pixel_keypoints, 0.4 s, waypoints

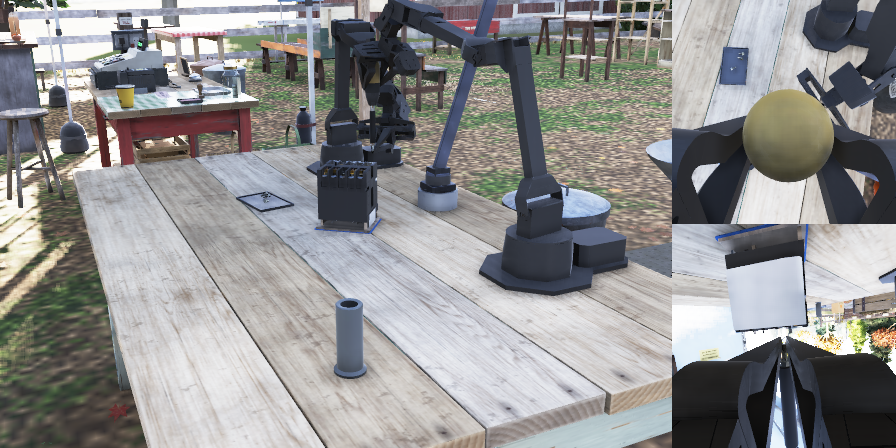R 94 -186 1727, -38 55 -75, 91 8 -40, 4. L 85 -330 1676, -25 70 67, 85 -17 50, 35. Camera 525, -2 -95 -31

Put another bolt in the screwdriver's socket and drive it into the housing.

R553353500534385499540386501 L549230501542294500526296503
